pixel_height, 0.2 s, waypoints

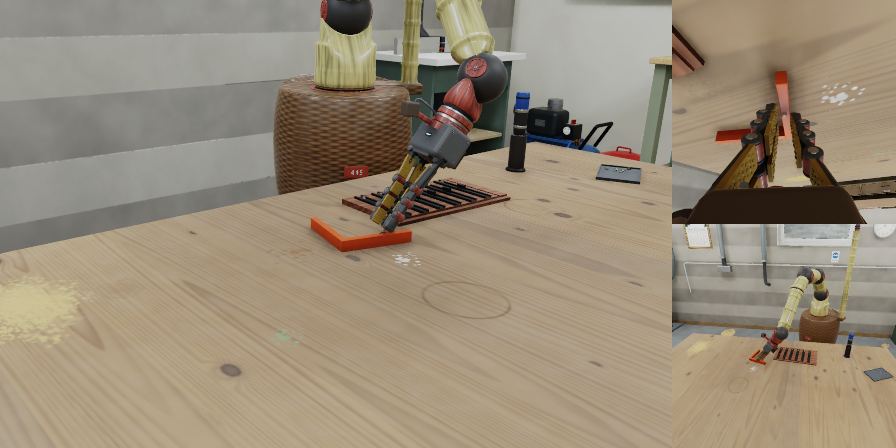R 95 343 1058, -54 81 -23, 37 -2 -93, 15. Base. Camera 389, 0 32 95, 100 -2 0

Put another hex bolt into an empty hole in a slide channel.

R391217046493498517499 B500500500
